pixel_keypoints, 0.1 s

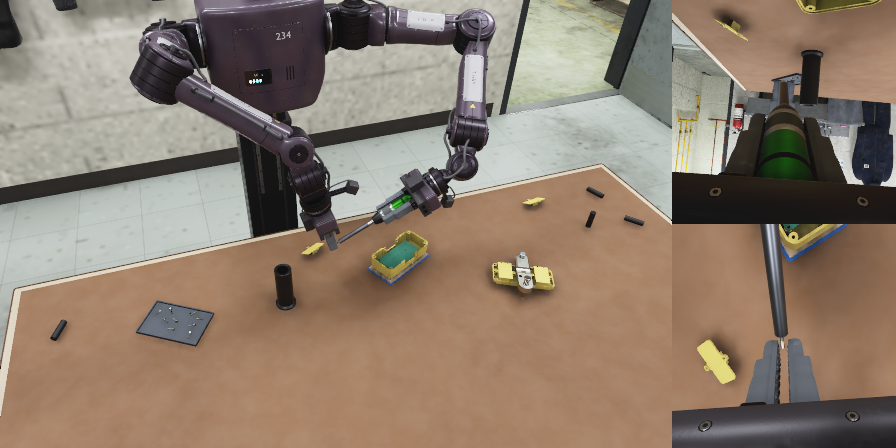R -10 45 1287, 25 68 69, 30 62 -73, 7. L 116 -25 1279, -85 52 11, 29 62 -72, 30. Base. Camera 1736, -1 -76 -65

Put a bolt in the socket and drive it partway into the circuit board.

R481474500493519502497533498 L597435495556481507553473490
